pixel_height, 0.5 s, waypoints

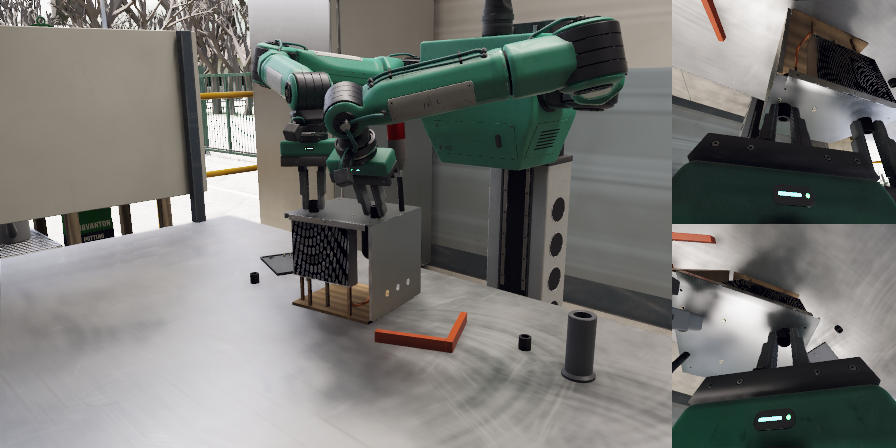R -49 234 1137, 0 100 0, -99 0 14, 19. L 63 232 1068, 24 87 44, -88 0 47, 18. Camera 438, -1 24 97, 100 3 0

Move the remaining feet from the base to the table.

R313197214500500500481 L373202216500500500482
